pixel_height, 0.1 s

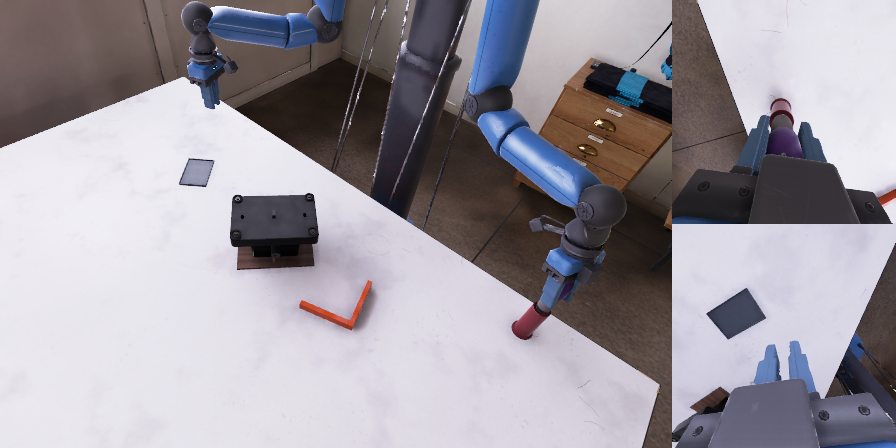R -291 651 1001, 0 100 0, 34 0 94, 15. L 514 675 432, 9 97 -21, -92 0 -39, 35. Base. Camera 835, 7 75 66, 100 -9 0

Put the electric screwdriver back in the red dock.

R211101183 L555296158501500500529 B500500500
